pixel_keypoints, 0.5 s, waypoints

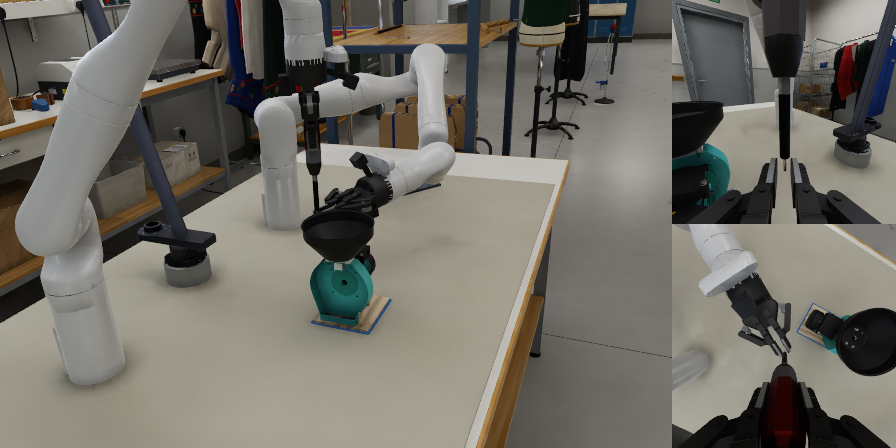R -47 -171 1121, 6 91 40, 7 40 -91, 30. L -19 -24 1197, -81 38 -45, -56 -29 77, 14. Camera 605, -6 -92 -39

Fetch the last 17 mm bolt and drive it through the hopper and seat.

R478218406485321399483325422 L558394528510418528519423529
